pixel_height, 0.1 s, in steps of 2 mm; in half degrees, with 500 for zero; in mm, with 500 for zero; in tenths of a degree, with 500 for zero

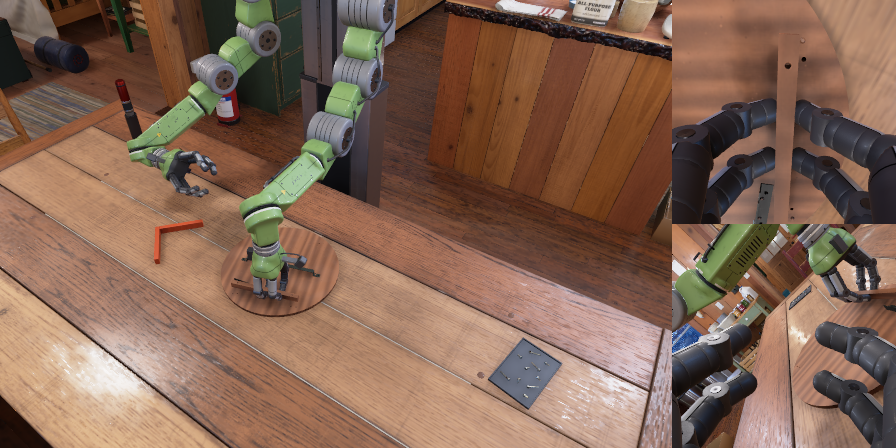R -355 779 1027, 82 0 -57, -42 69 -60, 40, tips 18 -28 146, 18 28 146, -18 28 146, -18 -27 146. L -156 911 753, 1 100 0, -26 0 -96, 5, tips 18 11 146, 18 -10 146, -18 -10 146, -18 10 146. Base. Camera 1710, 0 68 74, 100 0 0

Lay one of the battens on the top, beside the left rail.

R203179465t500500500i500500500m500500500r500500500 L271293396500500500495t500484492i500525487m500526485r500476487 B500500500
